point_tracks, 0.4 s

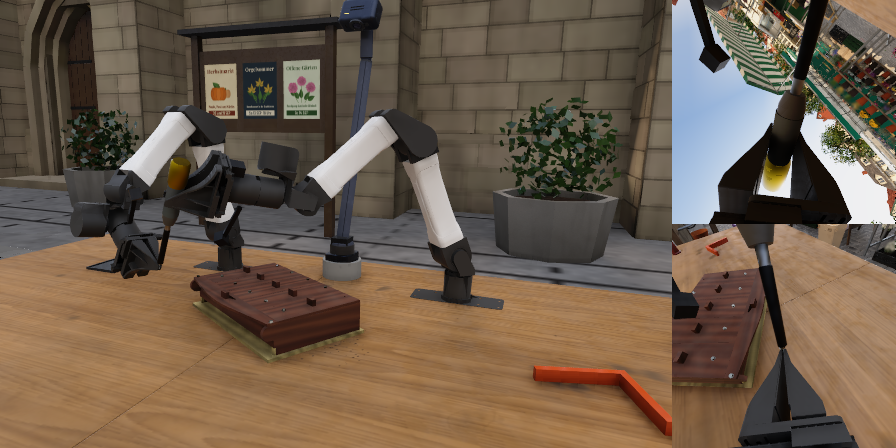R -350 79 943, 58 65 -49, -69 8 -72, 2. L -295 -44 862, -89 -12 -45, 31 56 -76, 29. Camera 368, 1 -98 -19
0: (132.8, 223.3, 1.001)
1: (161.5, 262.5, 0.951)
2: (150.8, 264.1, 0.935)
10: (235.5, 207.4, 0.916)
11: (170.5, 205.7, 0.843)
12: (169.1, 191.3, 0.880)

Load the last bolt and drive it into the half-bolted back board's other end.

0: (132.5, 223.3, 1.000)
1: (160.5, 262.6, 0.948)
2: (150.6, 263.9, 0.934)
10: (235.5, 207.2, 0.915)
11: (170.4, 204.8, 0.844)
12: (169.1, 191.8, 0.878)
